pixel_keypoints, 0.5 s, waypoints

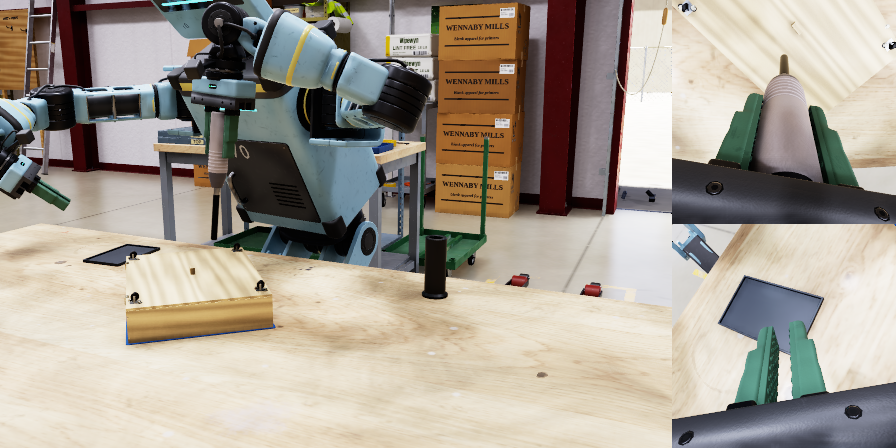R -575 -45 1420, 74 55 39, 23 34 -91, 11. L -201 -129 1170, -10 97 22, -78 -21 59, 33. Base. Camera 1168, -1 -97 -22

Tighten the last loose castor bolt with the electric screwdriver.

R175417500 L402289429401401421409403436 B500500500
